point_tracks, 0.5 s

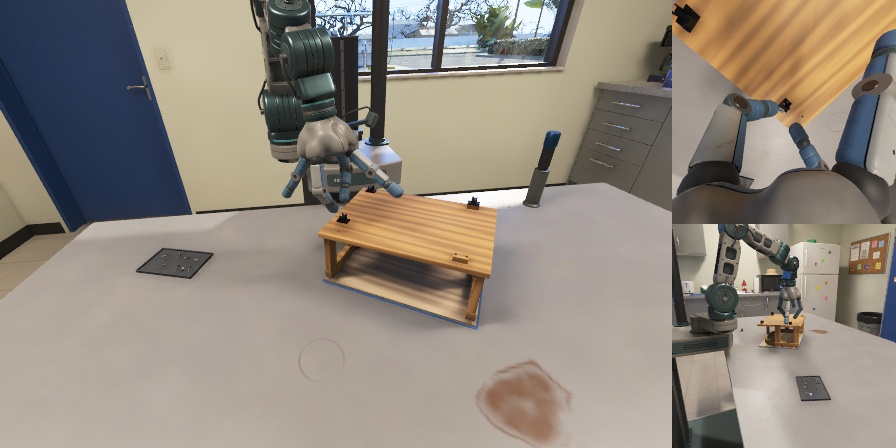R 4 -50 611, 20 88 43, -44 47 -76, 28, tips 0 -23 157, 124 0 138, 0 23 158, -124 0 138. Base. Camera 448, -4 -86 -51
0: (324.5, 138.8, 0.559)
1: (342.3, 193.6, 0.629)
2: (331.8, 203.4, 0.592)
3: (0.000, -0.023, 0.157)
4: (0.124, 0.000, 0.138)
5: (0.000, 0.023, 0.158)
6: (-0.124, 0.000, 0.138)
base: (0.000, 0.000, 0.000)

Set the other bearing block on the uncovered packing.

0: (335.2, 140.4, 0.553)
1: (342.8, 195.0, 0.632)
2: (332.3, 204.8, 0.595)
3: (0.000, -0.024, 0.157)
5: (0.000, 0.024, 0.158)
